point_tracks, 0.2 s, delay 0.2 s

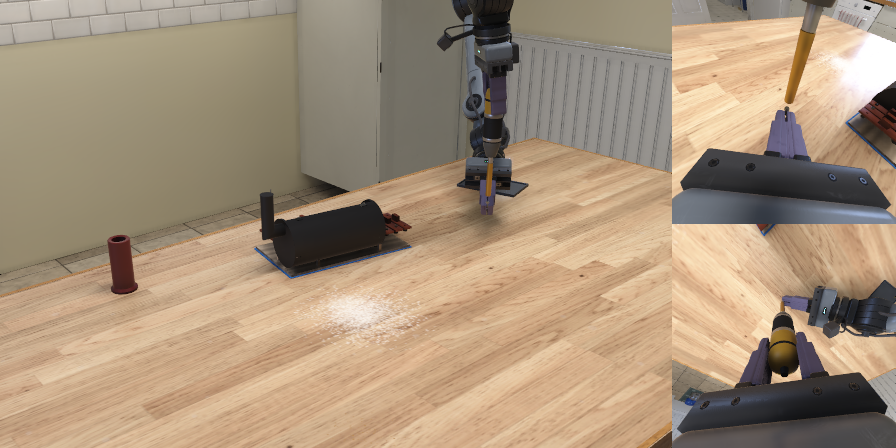R 307 -229 1513, 12 91 39, -8 -38 92, 35. L 309 -36 1608, -15 73 -66, -98 -5 17, 2. Base. Camera 647, -1 -93 -38
0: (491.3, 41.8, 1.467)
1: (498.3, 107.8, 1.488)
2: (490.5, 100.9, 1.539)
10: (487.3, 165.1, 1.687)
11: (480.7, 205.0, 1.610)
12: (491.6, 205.5, 1.606)
base: (0.000, 0.000, 0.000)

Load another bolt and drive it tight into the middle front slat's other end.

0: (490.8, 46.3, 1.470)
1: (495.2, 109.9, 1.507)
2: (492.4, 107.3, 1.525)
10: (487.4, 165.1, 1.687)
11: (481.2, 205.0, 1.609)
12: (491.2, 205.5, 1.606)
